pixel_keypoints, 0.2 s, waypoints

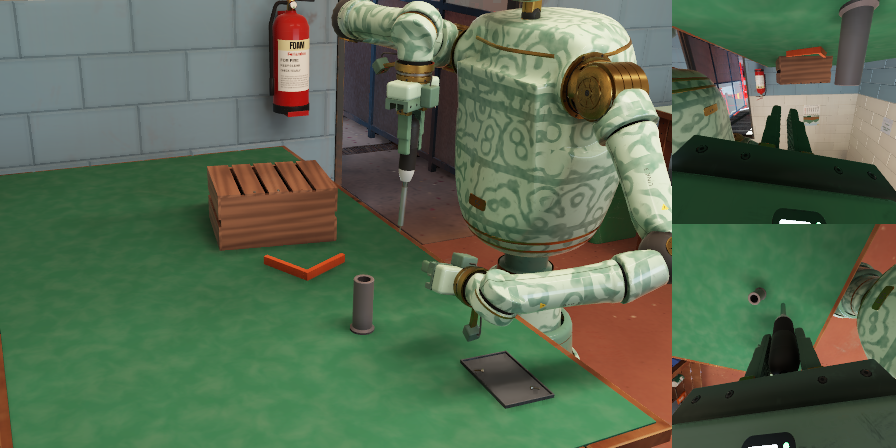R 135 -145 1410, -2 93 37, 58 -29 76, 31. L 178 81 1423, -40 -18 90, -90 -12 -43, 11. Base. Camera 741, 2 -93 -37

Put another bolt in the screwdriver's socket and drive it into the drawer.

R553278521547374529553372512 L634583490592573494605581492
